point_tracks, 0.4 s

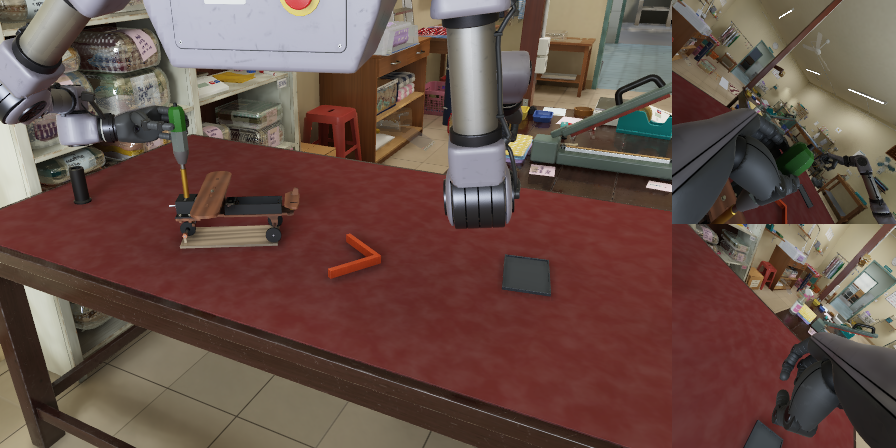R 320 -140 1198, 1 90 43, 21 -42 88, 5, tips 16 32 108, 22 60 110, 5 44 74, -11 40 66, -27 38 60. L -350 -221 1247, 89 24 -39, -46 45 -77, 27, tips 15 -25 124, 22 -67 125, 5 -67 125, -13 -67 121, -31 -62 110. Base. Camera 1391, -1 -90 -43
0: (493.1, 100.0, 1.147)
1: (486.9, 158.6, 1.187)
2: (486.6, 154.9, 1.209)
3: (0.016, 0.032, 0.108)
4: (0.022, 0.060, 0.110)
5: (0.005, 0.044, 0.074)
6: (-0.011, 0.040, 0.066)
7: (-0.027, 0.038, 0.060)
10: (134.2, 113.6, 1.294)
11: (167.8, 125.7, 1.229)
12: (182.3, 119.0, 1.265)
13: (0.015, -0.025, 0.124)
14: (0.022, -0.067, 0.125)
15: (0.005, -0.067, 0.125)
16: (-0.013, -0.067, 0.121)
17: (-0.031, -0.062, 0.110)
base: (0.000, 0.000, 0.000)

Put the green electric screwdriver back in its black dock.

0: (492.9, 99.8, 1.147)
1: (486.7, 158.5, 1.187)
2: (486.5, 154.7, 1.209)
5: (0.005, 0.044, 0.073)
6: (-0.011, 0.040, 0.065)
10: (151.5, 95.1, 1.288)
11: (191.5, 104.2, 1.235)
12: (200.2, 99.9, 1.261)
13: (0.021, -0.057, 0.112)
14: (0.021, -0.048, 0.119)
15: (0.005, -0.057, 0.122)
16: (-0.015, -0.064, 0.121)
17: (-0.032, -0.062, 0.110)
